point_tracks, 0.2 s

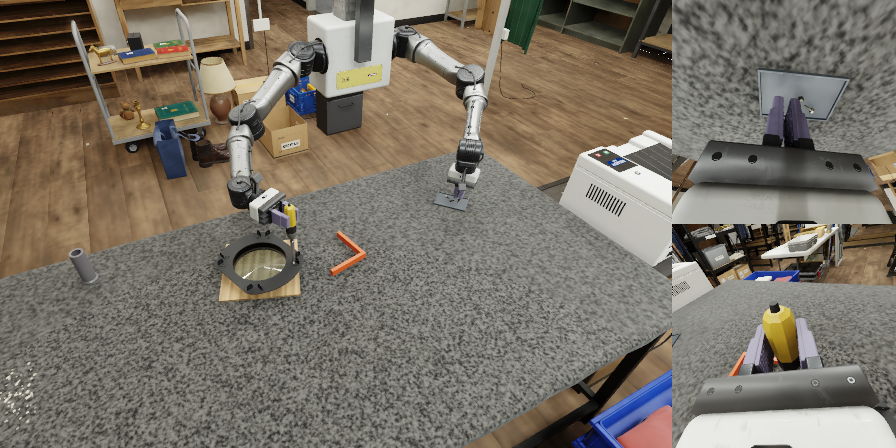R -125 -18 1143, 83 41 -37, -55 54 -64, 30. L 439 -108 1509, 0 77 64, -88 -30 36, 6. Base. Camera 942, 0 -76 -65
0: (255.0, 198.7, 1.188)
1: (294.4, 211.4, 1.159)
2: (282.9, 221.1, 1.128)
10: (464.9, 163.7, 1.432)
11: (454.8, 191.5, 1.514)
12: (462.1, 193.6, 1.504)
base: (0.000, 0.000, 0.000)

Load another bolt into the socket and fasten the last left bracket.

0: (255.1, 199.6, 1.190)
1: (291.1, 215.1, 1.152)
2: (286.5, 219.0, 1.139)
10: (465.0, 163.7, 1.432)
11: (454.6, 191.5, 1.514)
12: (462.4, 193.6, 1.504)
